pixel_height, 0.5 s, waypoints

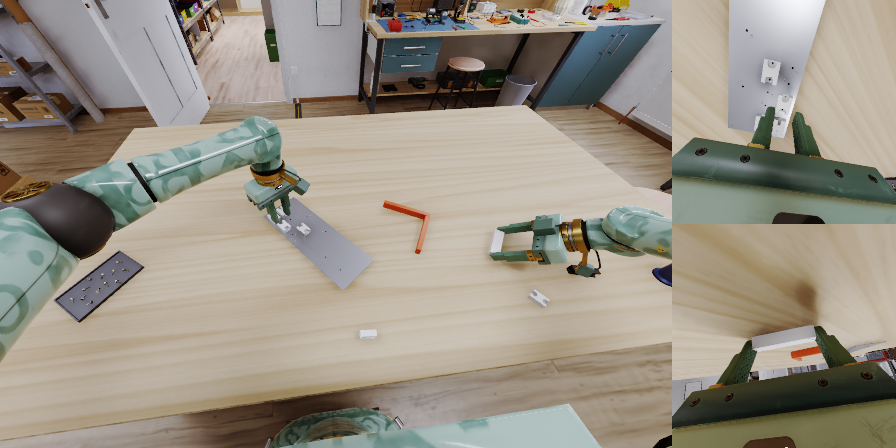R 412 497 341, -60 71 37, -52 1 -85, 81. L -140 456 400, 0 100 0, -70 0 -71, 26. Base. Camera 519, 0 78 63, 100 0 0

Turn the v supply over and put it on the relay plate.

R507233059500500500490 L280213064500500500500 B500500500
